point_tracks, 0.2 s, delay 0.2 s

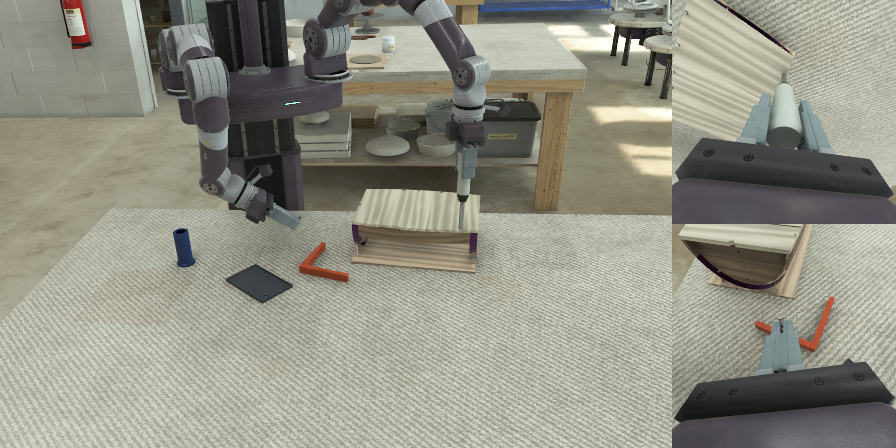R -107 -4 1583, 84 48 26, 10 34 -94, 2. L 296 -125 1437, 4 88 47, 15 46 -88, 34. Base. Camera 841, -4 -88 -46
0: (251.3, 198.5, 1.552)
1: (292.7, 220.1, 1.593)
2: (292.9, 223.0, 1.572)
10: (467.0, 118.4, 1.381)
11: (467.8, 173.2, 1.414)
12: (460.0, 164.2, 1.461)
base: (0.000, 0.000, 0.000)

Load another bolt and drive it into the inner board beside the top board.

0: (254.8, 199.1, 1.557)
1: (297.6, 216.6, 1.600)
2: (297.7, 220.7, 1.580)
10: (466.8, 120.1, 1.383)
11: (466.9, 173.9, 1.420)
12: (460.6, 166.6, 1.459)
